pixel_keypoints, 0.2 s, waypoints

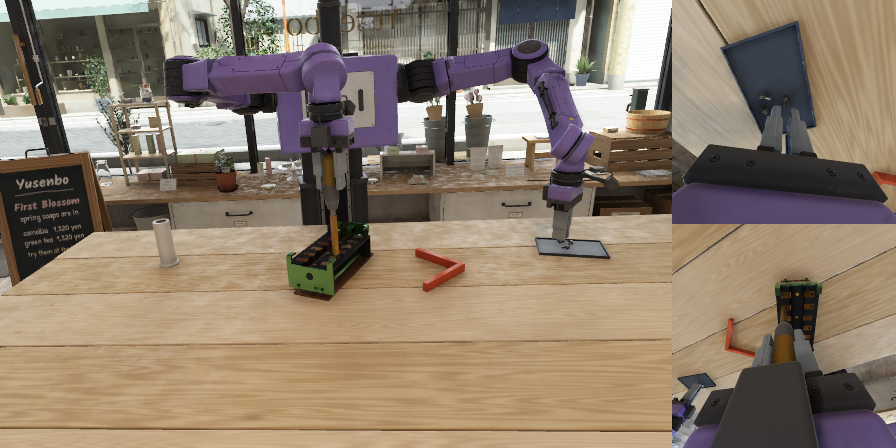R -10 -82 911, 6 93 35, -95 -5 31, 30. L 531 22 1100, 6 94 35, -67 29 -68, 12. Base. Camera 475, -6 -94 -35

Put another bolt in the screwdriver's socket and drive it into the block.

R489347503498440507489439497 L728439500721514502723510498 B500500499
